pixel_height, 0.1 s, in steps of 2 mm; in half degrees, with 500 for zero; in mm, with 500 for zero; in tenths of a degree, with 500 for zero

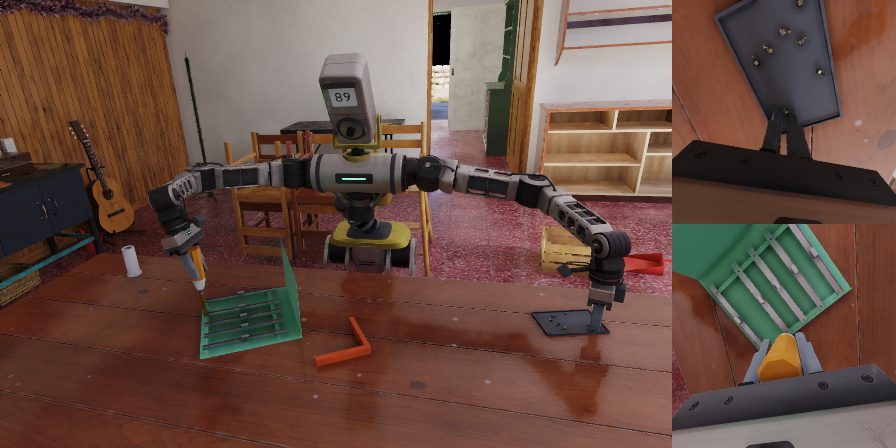R -398 508 1005, 26 96 -6, -20 -1 -98, 33. L 588 642 869, 0 100 0, 56 0 83, 9. Base. Camera 1417, -2 37 93, 100 6 0

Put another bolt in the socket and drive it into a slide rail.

R198269455499500502490 L594323387500500500491
